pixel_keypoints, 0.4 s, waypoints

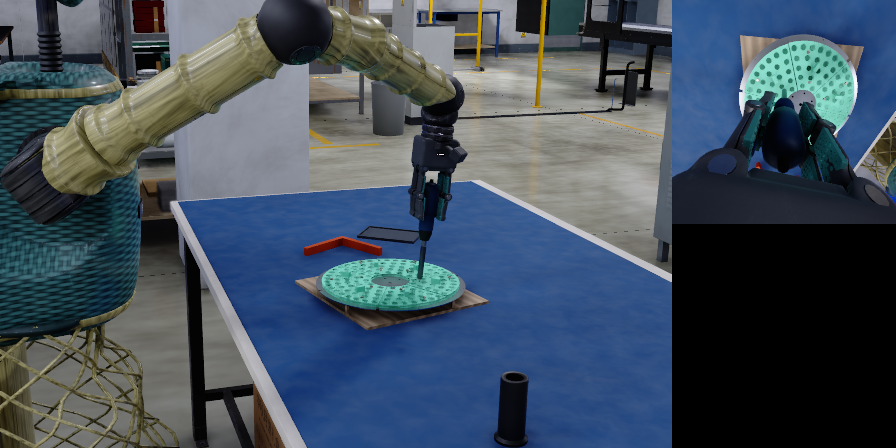R 187 -30 1791, -10 97 22, -96 -3 -30, 34. Base. Camera 646, 0 -96 -27

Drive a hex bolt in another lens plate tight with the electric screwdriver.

R593390497598476497578477499
